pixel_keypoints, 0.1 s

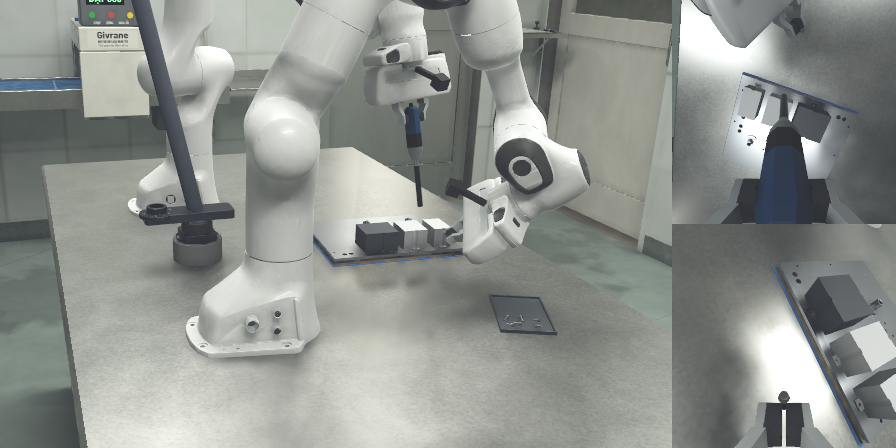R 228 21 1510, -76 43 49, 13 -63 77, 2. L 153 -216 1552, 13 97 23, -81 23 -54, 30. Camera 591, 3 -95 -32

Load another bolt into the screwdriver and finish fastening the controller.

R664475508609513504611504509 L566248473573341478581338467
